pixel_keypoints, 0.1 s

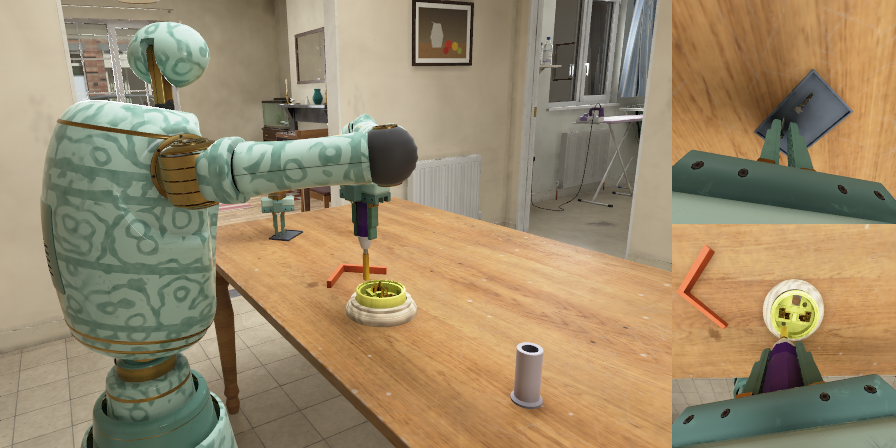R 65 18 1079, 4 96 26, 66 17 -73, 32. L -197 25 1714, 4 97 26, 99 -6 10, 11. Base. Camera 486, -4 -96 -26

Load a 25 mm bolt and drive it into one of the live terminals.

R527430500522507497535513504 L441461501447511501439512501 B500500500
